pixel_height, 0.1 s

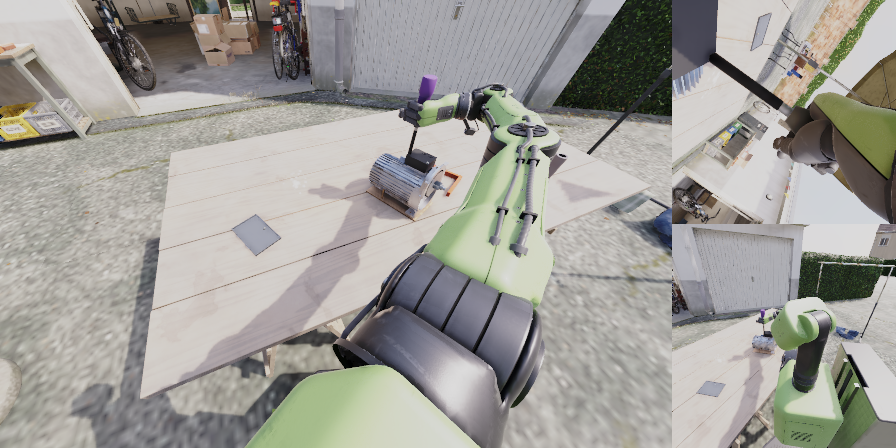R 203 288 686, -62 10 78, -77 12 -63, 0, tips 26 62 119, 17 54 122, 6 38 71, -9 34 64. Base. Head -48 50. Camera 585, 0 76 64, 100 0 0

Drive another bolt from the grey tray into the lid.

R404108300501500501500t486521486i505478488m500501497r500502495 B500500500 E500500
